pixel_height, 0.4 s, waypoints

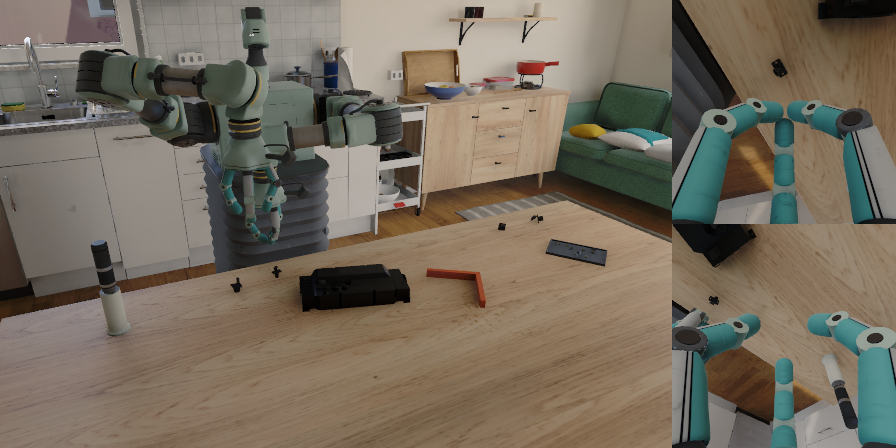R -170 363 883, 0 100 0, -79 0 -61, 47, tips 0 -32 147, 27 16 147, -27 16 147. L -168 510 1057, 0 100 0, 55 0 -83, 5, tips 0 12 145, 9 -4 144, -9 -5 144. Base. Camera 625, 0 41 91, 100 1 0

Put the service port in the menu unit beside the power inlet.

R251208262500500500501t500500500i500500499m500500500 L268237114500500500513t500505502i506496503m494496502
